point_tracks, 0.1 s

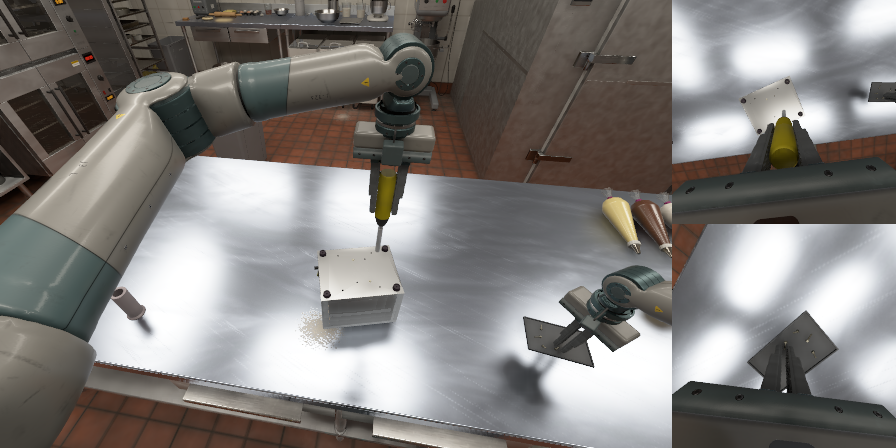R 581 307 737, 3 72 70, -37 -64 67, 8. L 97 -36 587, 1 72 69, 99 10 -12, 33. Camera 755, 0 -72 -69
0: (590.1, 320.6, 0.654)
1: (567.6, 348.5, 0.727)
2: (557.6, 338.3, 0.747)
10: (390.1, 152.4, 0.504)
11: (395.8, 206.4, 0.584)
12: (369.7, 203.9, 0.590)

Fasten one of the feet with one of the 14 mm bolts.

0: (588.7, 321.3, 0.657)
1: (566.6, 349.1, 0.731)
2: (556.4, 338.6, 0.750)
10: (390.2, 152.0, 0.503)
11: (393.4, 205.9, 0.583)
12: (372.2, 203.8, 0.588)
